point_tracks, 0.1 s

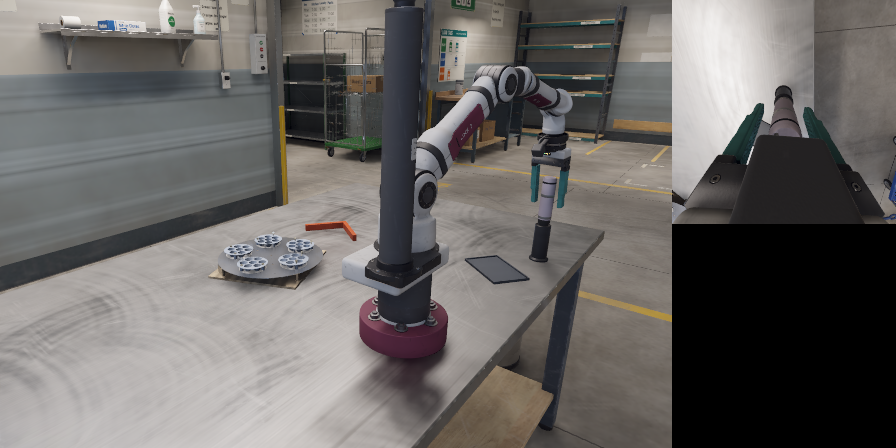R 544 -62 1223, 10 91 40, 64 25 -73, 58. Camera 510, -1 -94 -33
0: (550.2, 153.7, 1.175)
1: (532.0, 195.9, 1.251)
2: (561.3, 202.3, 1.194)

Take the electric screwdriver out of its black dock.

0: (549.6, 157.2, 1.178)
1: (531.5, 199.0, 1.254)
2: (560.6, 205.5, 1.197)
